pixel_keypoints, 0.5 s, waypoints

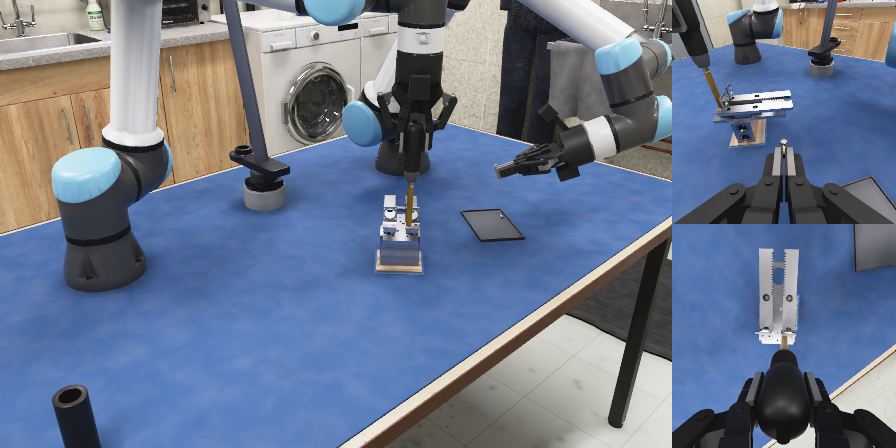R 134 -147 1043, -1 89 46, 100 3 -5, 35. L 337 -107 1181, -91 31 28, 16 -37 91, 2. Camera 592, -1 -90 -44

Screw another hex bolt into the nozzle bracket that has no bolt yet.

R581271502570375501582376503 L734392502669402483670406488
